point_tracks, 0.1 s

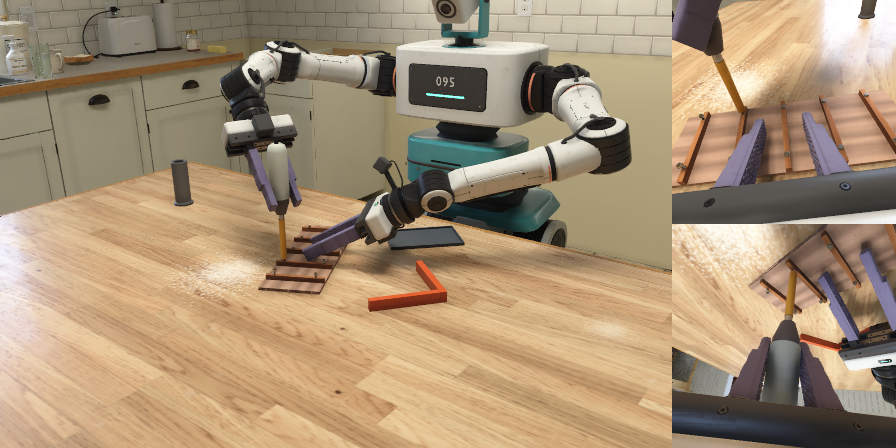R -93 -42 1182, 35 87 -35, 89 -19 42, 35. L -41 44 1281, -84 40 36, 22 -35 91, 48. Base. Camera 1275, -3 -94 -35
0: (261.8, 143.9, 1.224)
1: (268.4, 202.4, 1.170)
2: (297.0, 196.9, 1.193)
10: (367.1, 221.1, 1.238)
11: (317.8, 239.5, 1.312)
12: (308.9, 252.8, 1.250)
base: (0.000, 0.000, 0.000)

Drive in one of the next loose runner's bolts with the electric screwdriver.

0: (261.7, 147.6, 1.225)
1: (277.8, 204.4, 1.179)
2: (288.1, 202.4, 1.187)
10: (367.3, 226.1, 1.242)
11: (319.3, 245.7, 1.317)
12: (310.3, 259.4, 1.255)
